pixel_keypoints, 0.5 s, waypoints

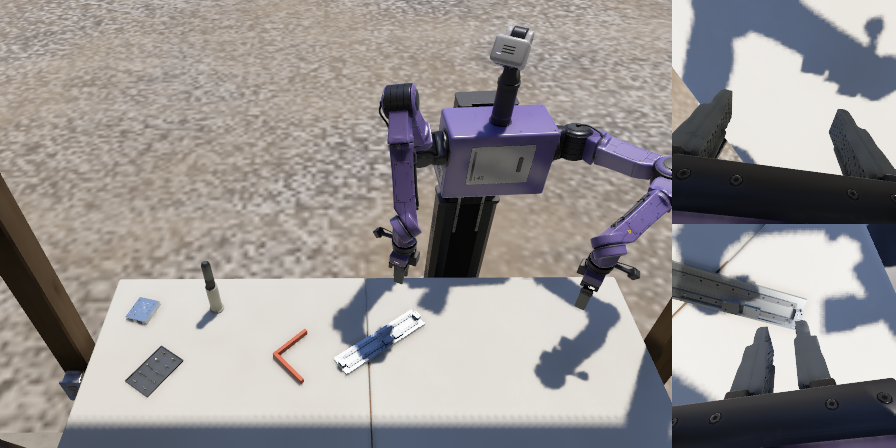R 195 155 1675, 2 72 70, 47 -62 63, 23. L 728 198 1621, 5 67 74, -57 63 -53, 94. Base. Camera 1486, -2 -72 -70

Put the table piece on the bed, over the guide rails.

R556527510551575510557561509 L750567494730627494747584495 B500500424
